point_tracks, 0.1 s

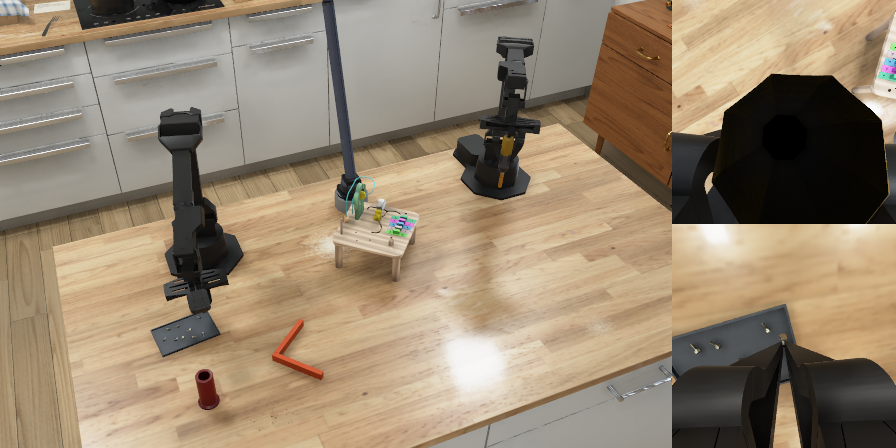R -327 212 1765, 9 75 66, 95 -25 16, 2. L 442 -173 1863, -3 90 44, -98 -12 17, 28. Camera 1310, -1 -78 -63
0: (192.4, 274.8, 1.685)
1: (198.7, 309.8, 1.763)
2: (207.3, 307.4, 1.766)
10: (510.5, 112.5, 1.810)
11: (494.9, 155.9, 1.867)
12: (513.5, 157.7, 1.859)

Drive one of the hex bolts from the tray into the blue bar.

0: (203.8, 269.9, 1.690)
1: (213.6, 302.5, 1.773)
2: (221.4, 300.3, 1.774)
10: (510.5, 112.6, 1.810)
11: (495.9, 156.0, 1.867)
12: (512.5, 157.7, 1.859)
